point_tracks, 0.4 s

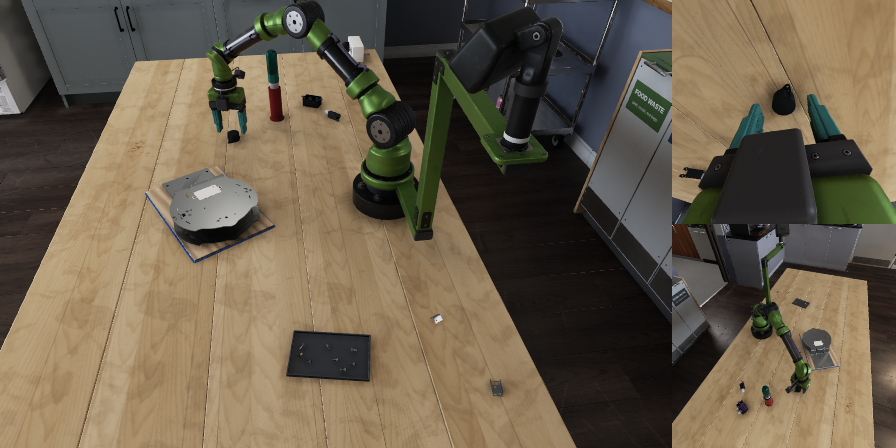R -313 -288 1437, 0 76 66, -99 -10 11, 64. Camera 765, 0 -76 -65
0: (224.6, 89.2, 1.358)
1: (244.3, 127.8, 1.432)
2: (217.3, 125.7, 1.441)

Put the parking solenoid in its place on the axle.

0: (225.2, 92.3, 1.364)
1: (243.0, 130.0, 1.441)
2: (219.6, 128.9, 1.446)
